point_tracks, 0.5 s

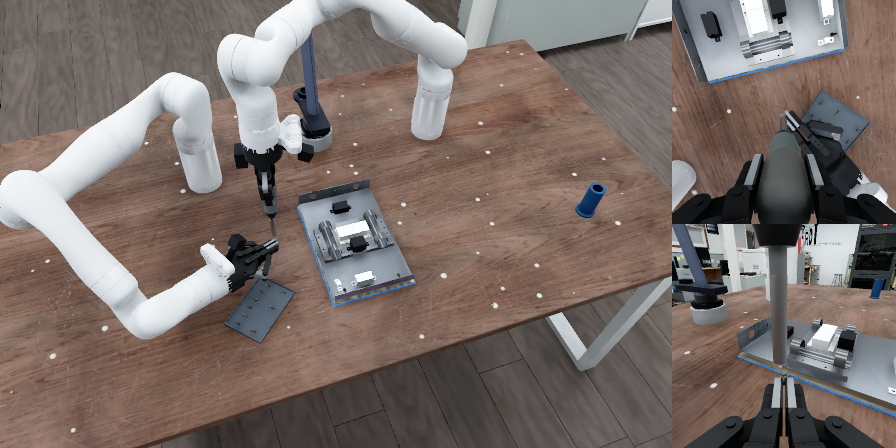R -153 55 1248, 67 -42 62, 73 54 -42, 2. L -139 -70 1121, 0 63 78, 9 78 -62, 34. Camera 1096, 1 -62 -78
0: (226.5, 272.2, 1.174)
1: (264.7, 244.6, 1.253)
2: (271.2, 249.9, 1.244)
10: (261.4, 145.9, 1.027)
11: (267.6, 198.9, 1.104)
12: (267.3, 179.4, 1.138)

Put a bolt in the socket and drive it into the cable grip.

0: (226.6, 272.1, 1.174)
1: (265.1, 244.8, 1.253)
2: (271.0, 249.7, 1.244)
10: (263.5, 149.9, 1.035)
11: (269.4, 196.0, 1.122)
12: (269.3, 188.8, 1.134)
